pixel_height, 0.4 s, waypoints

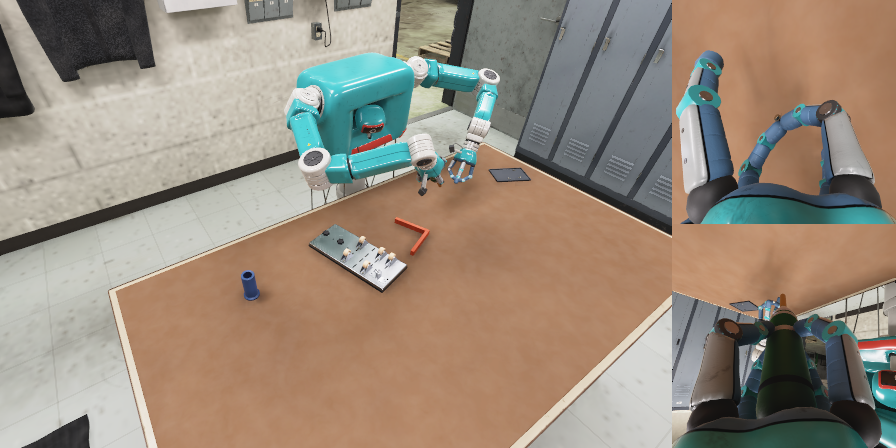R 310 652 1022, 39 71 59, -49 -38 78, 28, tips 0 -21 121, 22 0 122, 0 20 123, -19 0 122. L 470 824 1233, -33 84 -44, -90 -14 42, 0, tips 0 5 111, 75 0 122, 0 -6 111, -76 0 122. Base. Camera 895, 0 65 76, 100 0 0

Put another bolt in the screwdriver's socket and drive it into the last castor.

R437169247514510503485t500531479i458494463m501460466r540494466 L448183078474538484500t500494495i500500500m500509493r500500500 B500500500
